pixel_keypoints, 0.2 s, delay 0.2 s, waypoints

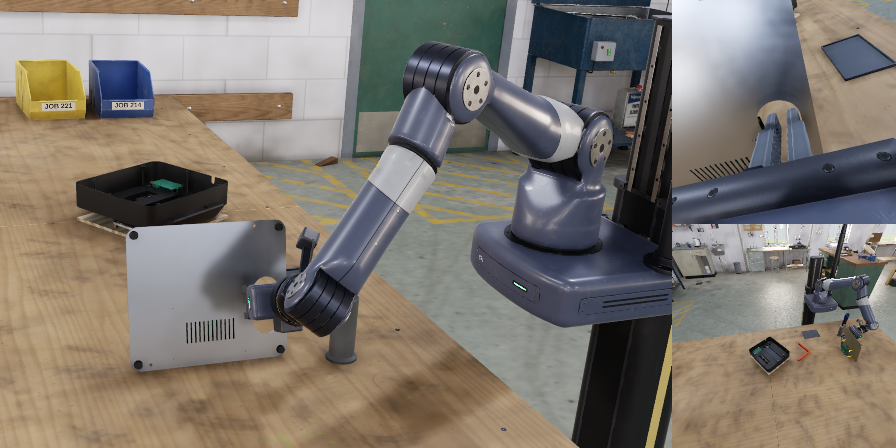R -104 108 1399, -37 4 93, 93 -6 37, 10. Base. Camera 664, 8 -94 -33

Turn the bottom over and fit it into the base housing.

R454611502418609501439606503 B500500500
